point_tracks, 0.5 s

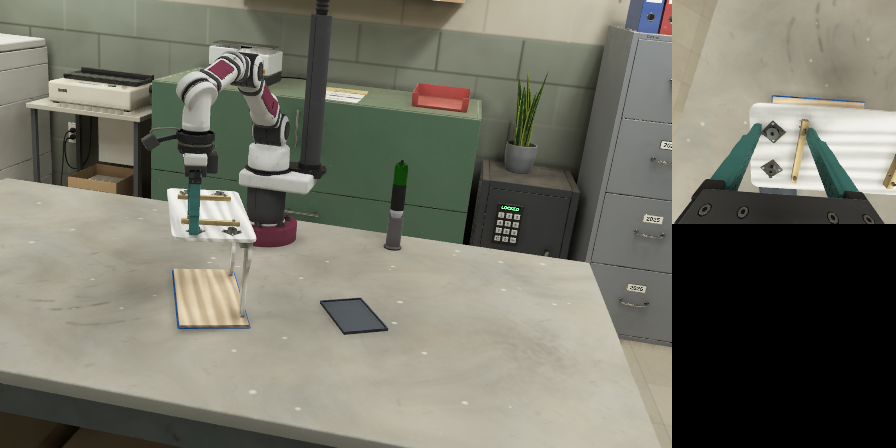R -269 -4 1384, -9 95 31, -22 -33 92, 65. Camera 669, 9 -94 -32
0: (193.9, 158.6, 1.347)
1: (193.0, 228.2, 1.345)
2: (191.1, 213.6, 1.423)

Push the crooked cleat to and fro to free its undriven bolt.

0: (194.3, 159.9, 1.348)
1: (193.2, 225.9, 1.365)
2: (192.1, 217.6, 1.408)
